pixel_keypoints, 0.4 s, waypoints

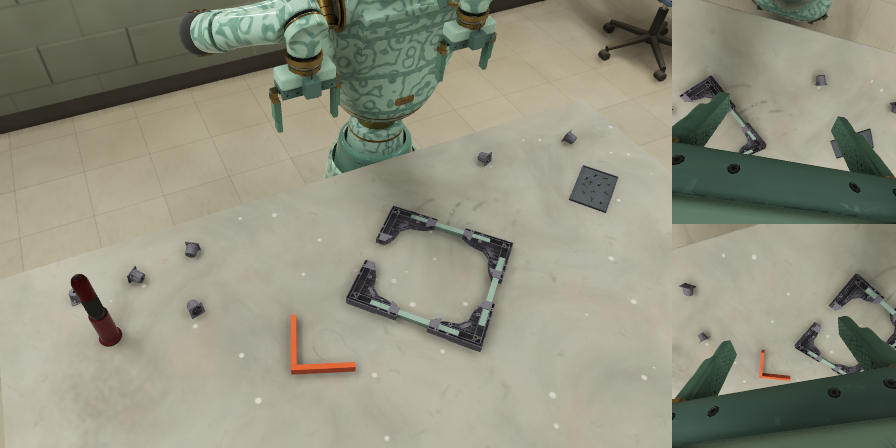R -59 -217 1164, 0 66 75, 91 -31 27, 110. L 296 -364 1346, 0 66 75, 91 -31 27, 110. Base. Camera 1086, 0 -66 -75

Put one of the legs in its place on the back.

R468270506 L632203505
